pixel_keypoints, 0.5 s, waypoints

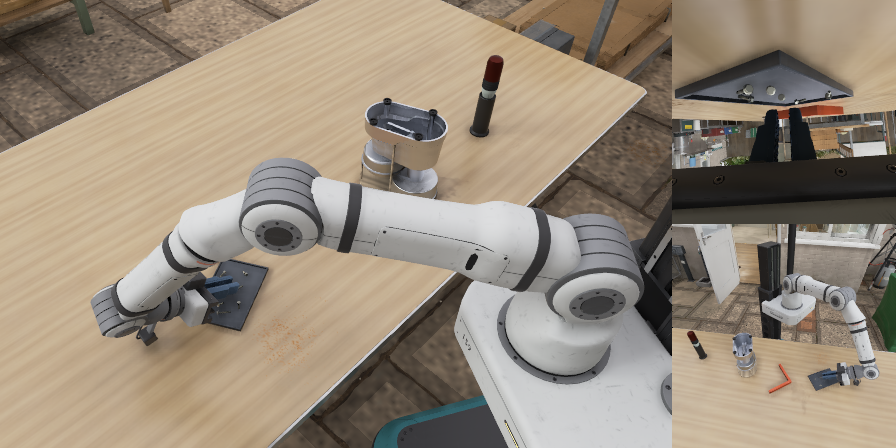R -199 114 1096, 62 -9 78, -68 -55 48, 10. Base. Camera 1679, 1 -67 -74

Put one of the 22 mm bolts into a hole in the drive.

R342615511399604511390590510 B500500500
